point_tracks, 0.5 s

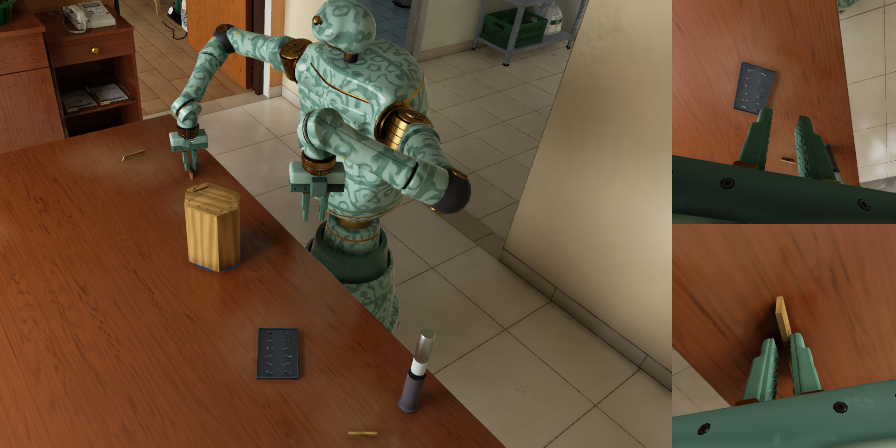R -472 -188 1960, -9 78 62, -93 16 -34, 14. L -48 -22 1298, -9 78 62, 99 -1 16, 24. Base. Camera 1133, 9 -78 -62
0: (187.4, 132.8, 1.886)
1: (195.0, 164.3, 1.966)
2: (184.4, 165.7, 1.954)
10: (316.8, 166.1, 1.223)
11: (322.9, 212.7, 1.301)
12: (302.6, 212.8, 1.294)
base: (0.000, 0.000, 0.000)

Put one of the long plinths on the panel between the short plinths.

0: (188.8, 133.0, 1.888)
1: (197.1, 164.4, 1.969)
2: (185.0, 166.0, 1.956)
10: (316.8, 166.0, 1.223)
11: (322.9, 212.6, 1.301)
12: (302.6, 212.8, 1.294)
